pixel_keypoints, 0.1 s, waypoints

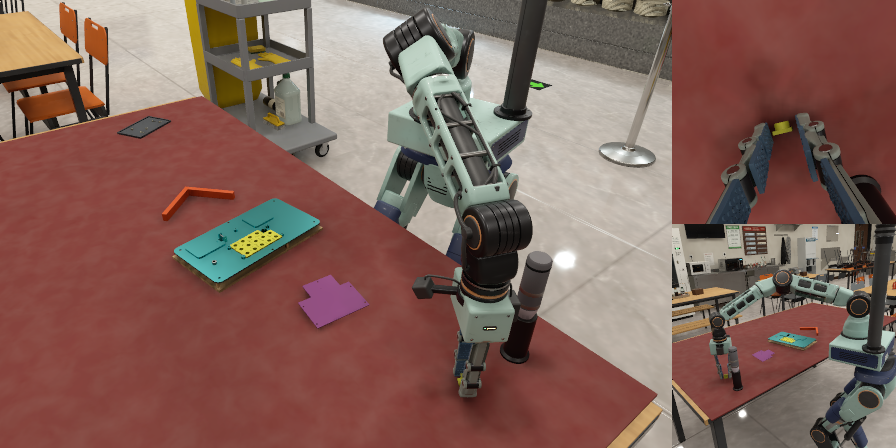R 204 237 801, 1 83 56, -3 -56 83, 29. Base. Camera 671, -1 -83 -56

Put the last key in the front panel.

R639641501630737509625712492 B499500500
